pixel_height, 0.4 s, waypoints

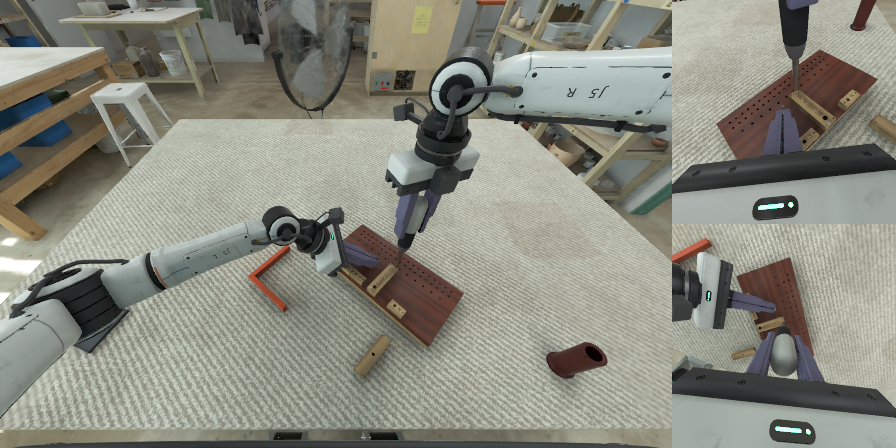R 146 356 311, 0 100 0, 94 0 34, 34. L 88 504 330, 73 67 13, 18 0 -98, 2. Base. Head 0 48. Camera 553, 0 74 67, 100 0 0

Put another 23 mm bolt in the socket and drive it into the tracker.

R409226201500500500466 L370261046500500501499
